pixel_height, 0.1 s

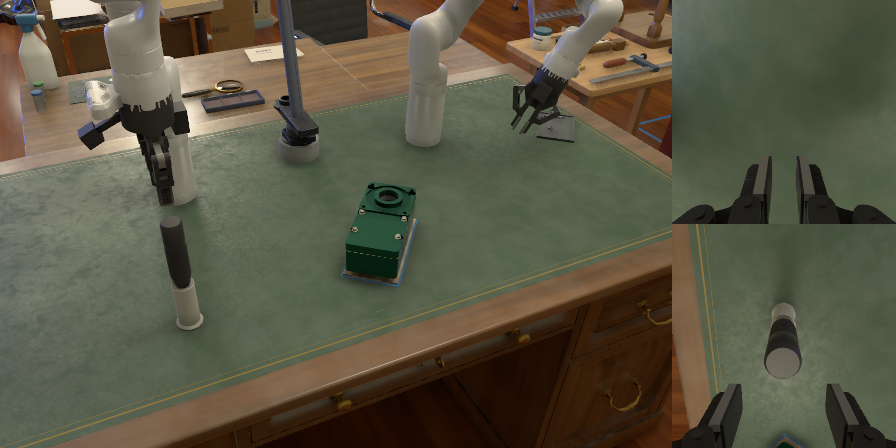R -267 527 805, 0 100 0, -40 0 91, 54. L 459 730 1384, -38 93 2, 81 34 -48, 16. Camera 829, 0 60 80, 100 0 0

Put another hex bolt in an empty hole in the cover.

R160181301 L528117095514461488500
